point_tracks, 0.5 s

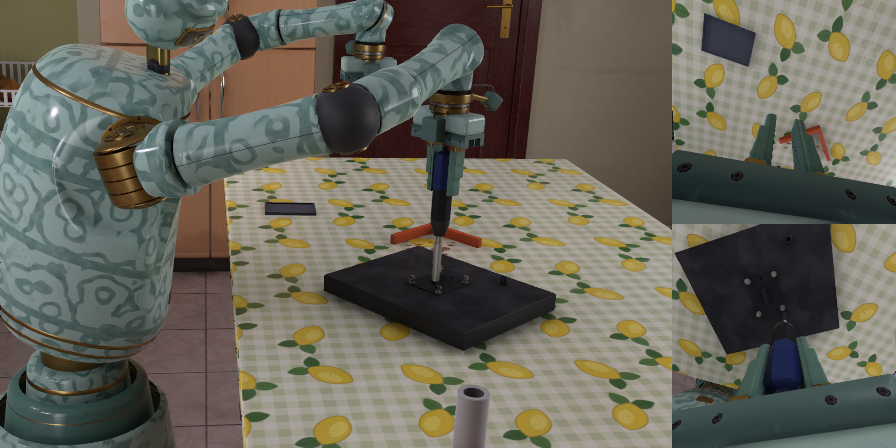R 171 -62 1481, -4 95 31, 68 25 -69, 31. L 65 -233 1973, -4 95 31, 98 -2 18, 20. Base. Camera 617, 4 -95 -31
0: (448.1, 110.2, 1.444)
1: (430.2, 180.9, 1.498)
2: (454.2, 187.9, 1.463)
10: (368.2, 57.3, 1.936)
11: (374.5, 113.9, 1.977)
12: (356.2, 113.9, 1.969)
base: (0.000, 0.000, 0.000)

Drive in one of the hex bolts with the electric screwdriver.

0: (450.8, 113.1, 1.451)
1: (435.2, 184.0, 1.502)
2: (454.7, 189.8, 1.474)
10: (368.0, 57.2, 1.936)
11: (374.4, 113.9, 1.977)
12: (356.1, 113.8, 1.969)
